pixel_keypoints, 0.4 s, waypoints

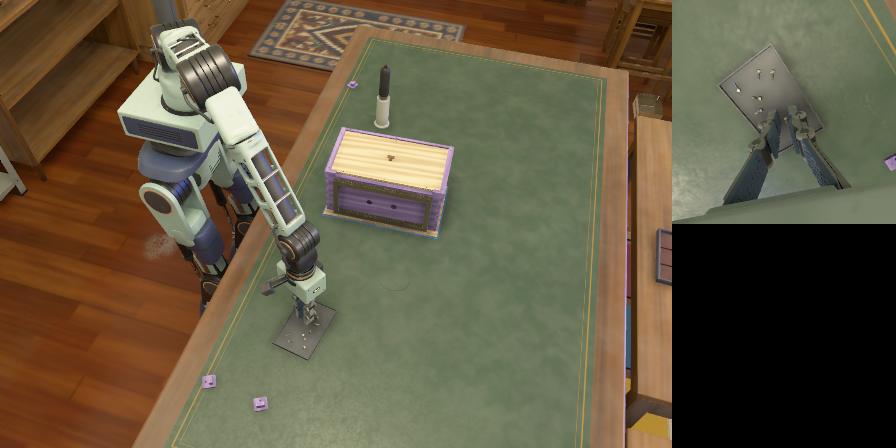R -74 210 1384, 1 64 77, -69 -55 46, 13. Base. Camera 2000, -1 -64 -77

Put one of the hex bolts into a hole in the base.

R466596508474644508464632508 B500500500
